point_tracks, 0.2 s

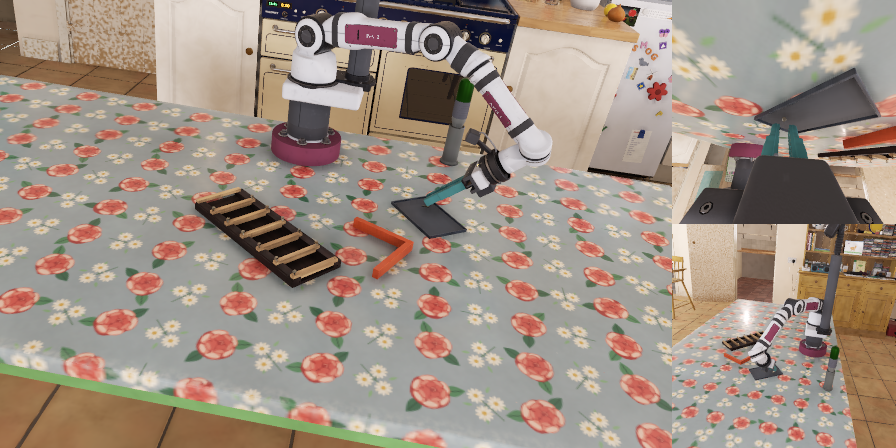R 207 -56 1337, -75 38 55, -37 45 -81, 12. Camera 644, 12 -85 -51
0: (478.9, 173.7, 1.272)
1: (432.3, 194.2, 1.350)
2: (428.7, 200.3, 1.324)

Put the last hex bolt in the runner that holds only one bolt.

0: (479.0, 174.5, 1.274)
1: (432.1, 195.0, 1.352)
2: (428.6, 201.0, 1.325)
